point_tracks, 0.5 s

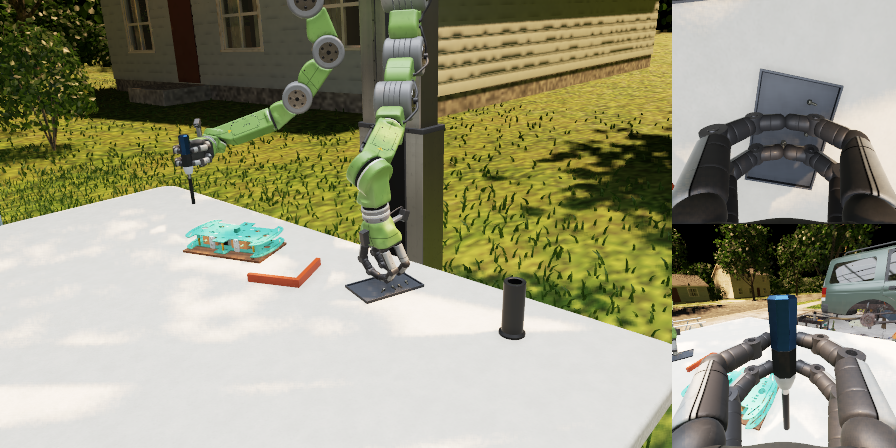R -425 -192 1599, -11 32 -94, -99 3 13, 21, tips 19 -19 145, 18 18 145, -18 19 145, -18 -18 144. L 113 119 1249, 17 89 42, 61 24 -76, 0, tips 19 7 129, 18 -6 129, -18 -7 129, -18 7 129. Base. Camera 550, -5 -94 -33
0: (200.4, 147.7, 1.712)
1: (193.2, 155.7, 1.596)
2: (179.5, 156.4, 1.602)
3: (0.019, -0.019, 0.145)
4: (0.018, 0.018, 0.145)
5: (-0.018, 0.019, 0.145)
6: (-0.018, -0.018, 0.144)
10: (377.7, 228.7, 1.198)
11: (388.4, 277.8, 1.241)
12: (382.3, 275.0, 1.256)
13: (0.019, 0.007, 0.129)
14: (0.018, -0.006, 0.129)
15: (-0.018, -0.007, 0.129)
16: (-0.018, 0.007, 0.129)
base: (0.000, 0.000, 0.000)

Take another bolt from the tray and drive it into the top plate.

0: (200.4, 147.7, 1.711)
1: (190.7, 155.8, 1.597)
2: (181.8, 156.2, 1.600)
3: (0.019, 0.006, 0.132)
4: (0.019, -0.017, 0.124)
5: (-0.018, -0.017, 0.125)
6: (-0.018, 0.018, 0.124)
10: (377.4, 222.0, 1.193)
11: (388.2, 271.4, 1.236)
12: (382.1, 268.7, 1.251)
13: (0.019, 0.004, 0.128)
14: (0.018, -0.004, 0.127)
15: (-0.018, -0.005, 0.128)
16: (-0.018, 0.004, 0.128)
